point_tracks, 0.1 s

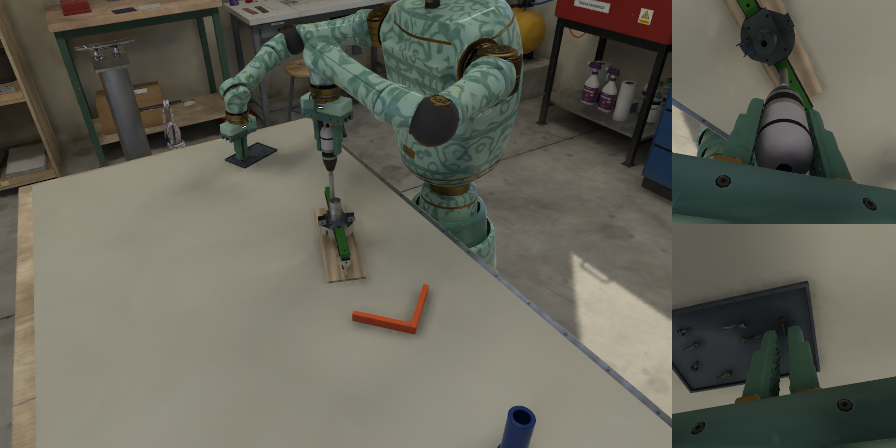R -301 -221 1658, -2 79 61, -61 48 -63, 9. L -16 -179 1207, 5 82 57, -82 -29 49, 36. Base. Camera 779, -5 -82 -57
0: (236.9, 119.4, 1.585)
1: (244.0, 151.9, 1.667)
2: (237.3, 155.5, 1.649)
10: (324.8, 96.6, 1.138)
11: (318.3, 143.4, 1.220)
12: (338.2, 148.7, 1.193)
base: (0.000, 0.000, 0.000)

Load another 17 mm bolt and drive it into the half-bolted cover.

0: (237.0, 119.4, 1.585)
1: (244.1, 151.9, 1.667)
2: (237.3, 155.5, 1.649)
10: (325.0, 96.7, 1.139)
11: (324.7, 145.1, 1.213)
12: (332.0, 147.0, 1.202)
